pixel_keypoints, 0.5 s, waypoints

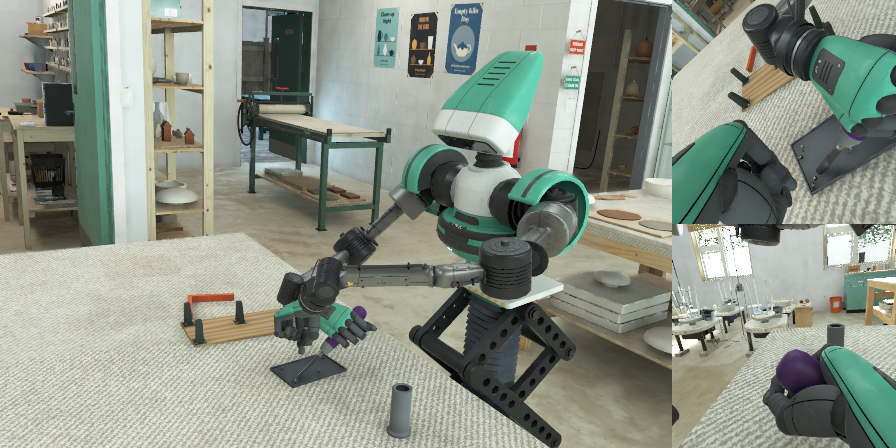R 78 263 1425, 73 65 22, 34 -7 -94, 0, tips 36 62 103, 20 35 71, 5 36 68, -9 33 63, -22 32 60. L -75 266 1320, -5 97 25, 61 23 -76, 0, tips 21 -44 81, 17 -47 124, 6 -43 74, -10 -40 66, -22 -39 60. Base. Camera 686, 5 -97 -25

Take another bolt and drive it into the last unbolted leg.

R493622502528669505531670505t499502499i502510483m501509489r499512492l500511489 L466606500t500500500i500498501m500500500r500500500
